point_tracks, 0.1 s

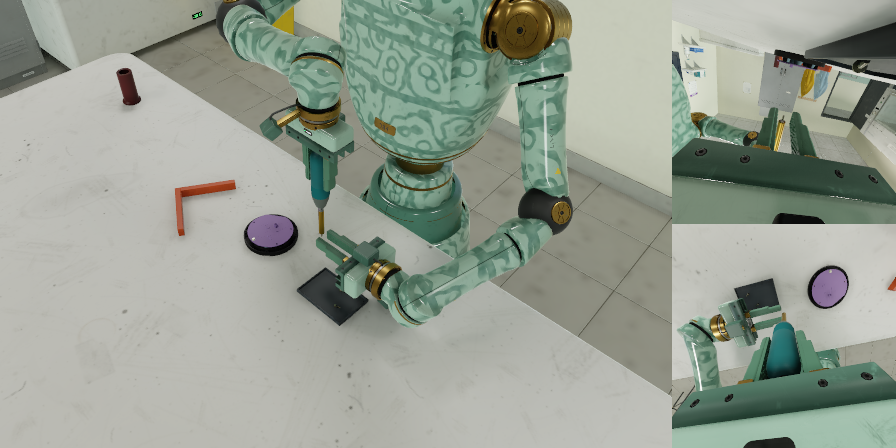R -27 -80 989, 0 71 71, -71 -50 50, 33. L -16 31 1084, -72 -48 50, -69 50 -51, 18. Camera 1630, 0 -71 -71
0: (317.9, 117.4, 0.904)
1: (330.4, 183.5, 0.976)
2: (308.6, 169.2, 1.002)
10: (375.1, 273.1, 1.023)
11: (319.4, 245.1, 1.074)
12: (333.7, 234.5, 1.094)

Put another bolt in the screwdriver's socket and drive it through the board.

0: (306.5, 112.2, 0.921)
1: (316.7, 176.5, 0.995)
2: (301.2, 164.5, 1.018)
10: (374.3, 273.0, 1.024)
11: (318.7, 245.6, 1.076)
12: (333.1, 234.9, 1.095)
